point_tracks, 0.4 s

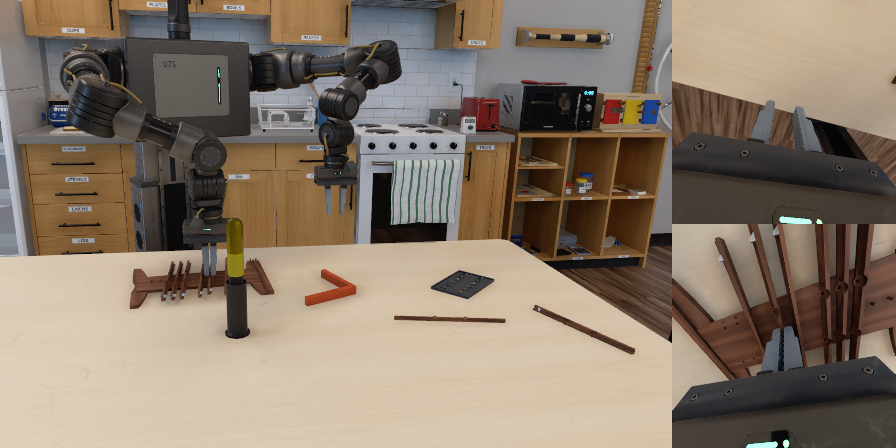R -298 108 1337, -2 96 27, -98 3 -17, 3. L -2 -40 1555, -2 96 27, -97 5 -24, 26. Base. Camera 503, 2 -96 -27
0: (207.0, 219.8, 1.304)
1: (214.2, 268.4, 1.339)
2: (204.2, 268.8, 1.335)
10: (334.9, 165.6, 1.523)
11: (326.1, 209.0, 1.550)
12: (342.2, 208.3, 1.561)
base: (0.000, 0.000, 0.000)

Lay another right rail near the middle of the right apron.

0: (205.9, 222.2, 1.305)
1: (212.7, 270.8, 1.339)
2: (204.1, 271.2, 1.336)
10: (334.8, 165.6, 1.523)
11: (326.0, 209.1, 1.550)
12: (342.1, 208.3, 1.561)
